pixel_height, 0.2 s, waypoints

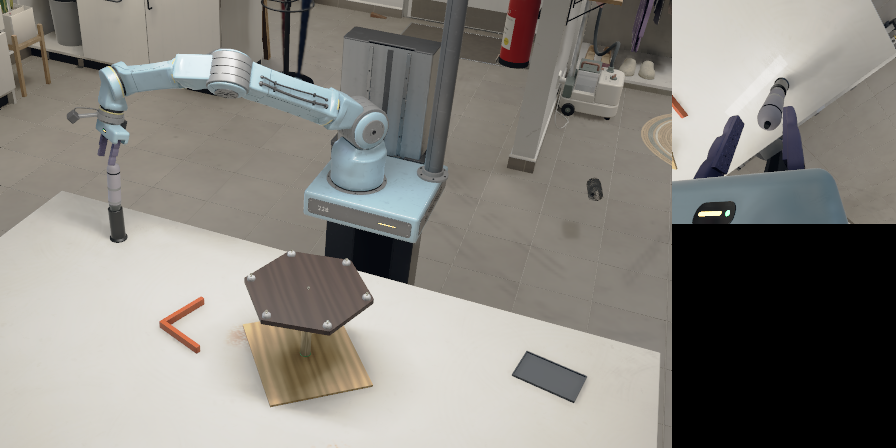R -548 1008 1792, -25 95 -20, -63 0 77, 48. Base. Camera 1266, 3 56 83, 100 -6 0

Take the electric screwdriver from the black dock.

R104158239497500503500
